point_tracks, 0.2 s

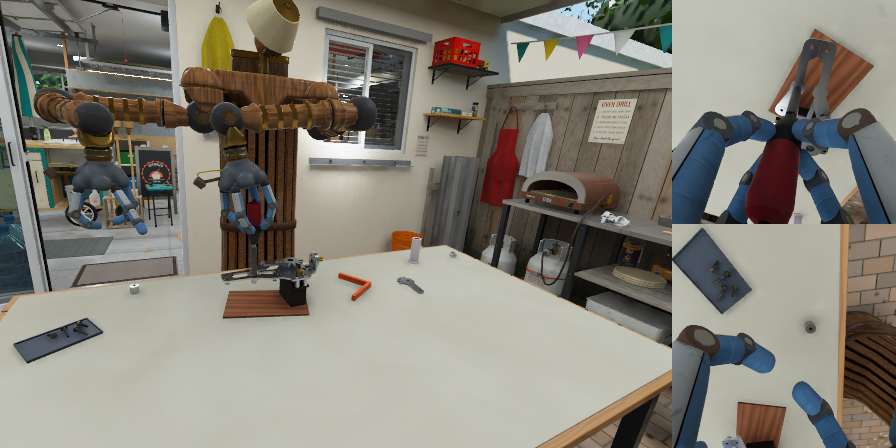R -627 6 912, -7 96 28, 43 -22 87, 32, tips 0 -25 163, 146 0 157, 0 26 163, -146 0 158. L -225 5 907, 18 95 24, -98 14 15, 32, tips 0 25 177, 25 -1 177, -2 -26 176, -25 1 176. Base. Camera 540, 7 -96 -27
0: (101.2, 182.0, 0.879)
1: (96.7, 227.6, 0.889)
2: (116.2, 223.3, 0.934)
3: (0.000, -0.025, 0.163)
4: (0.146, 0.000, 0.157)
5: (0.000, 0.026, 0.163)
6: (-0.146, 0.000, 0.158)
10: (242.0, 181.7, 0.878)
11: (243.9, 226.2, 0.911)
12: (261.7, 223.5, 0.903)
13: (0.000, 0.025, 0.177)
14: (0.025, -0.001, 0.177)
15: (-0.002, -0.026, 0.176)
16: (-0.025, 0.001, 0.176)
base: (0.000, 0.000, 0.000)

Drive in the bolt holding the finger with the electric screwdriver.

0: (101.1, 182.1, 0.878)
1: (96.5, 227.7, 0.889)
2: (116.1, 223.4, 0.934)
6: (-0.146, 0.000, 0.157)
10: (242.4, 184.6, 0.880)
11: (246.6, 228.5, 0.913)
12: (259.5, 226.6, 0.907)
13: (0.000, 0.003, 0.163)
14: (-0.005, 0.000, 0.159)
15: (0.000, 0.004, 0.159)
16: (0.007, -0.001, 0.156)
